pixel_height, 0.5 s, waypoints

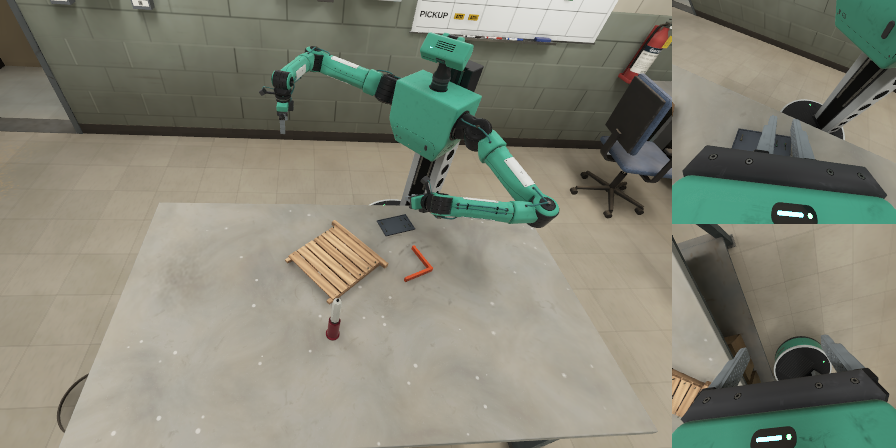R -173 875 1436, 0 100 1, 0 -1 100, 106. L 387 964 1081, -29 56 78, 94 0 35, 21. Base. Camera 1127, 6 73 68, 100 -8 0

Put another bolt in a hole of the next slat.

R283123252500500500500 L404213057500500500500
